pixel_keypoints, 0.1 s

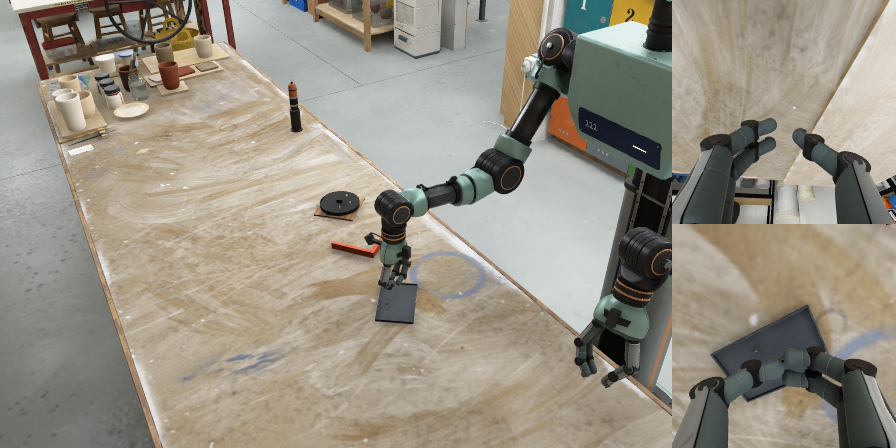R 149 155 1635, 6 82 57, 56 -50 66, 0, tips 0 -9 130, 12 7 130, -12 5 130. L 465 263 1125, -21 92 33, 61 39 -69, 17, tips 0 18 146, 12 -16 146, -12 -16 146. Base. Camera 1108, -6 -82 -57

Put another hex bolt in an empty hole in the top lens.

R554517498553577495556568501t500501499i500499500m500500500 L784632500770730498750711502t500500500i500501500m500500500 B500500500
